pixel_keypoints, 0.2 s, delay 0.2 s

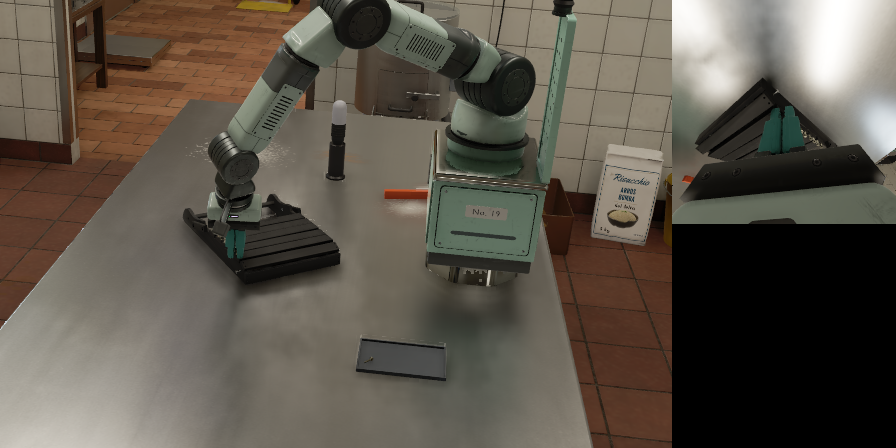R -191 48 1800, -5 73 68, -100 -5 -2, 6. Camera 874, 6 -90 -42

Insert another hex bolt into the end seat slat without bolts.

R398465500408536500392535500
